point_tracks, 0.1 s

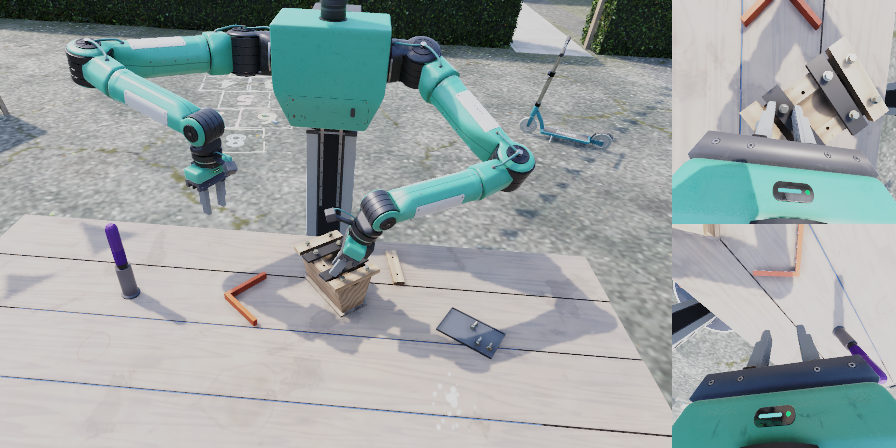R -302 -47 1144, -4 81 59, -56 47 -68, 37. L 0 107 1149, -47 66 59, 18 -58 79, 26. Base. Camera 1659, 4 -81 -59
0: (207.4, 161.3, 1.073)
1: (221.8, 199.1, 1.164)
2: (204.8, 209.3, 1.125)
10: (359.2, 234.9, 1.078)
11: (336.8, 260.0, 1.167)
12: (333.4, 271.9, 1.131)
base: (0.000, 0.000, 0.000)

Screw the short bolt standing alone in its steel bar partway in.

0: (207.0, 161.5, 1.073)
1: (221.5, 199.2, 1.164)
2: (204.5, 209.5, 1.125)
10: (350.9, 230.5, 1.074)
11: (335.9, 259.3, 1.165)
12: (332.5, 271.1, 1.128)
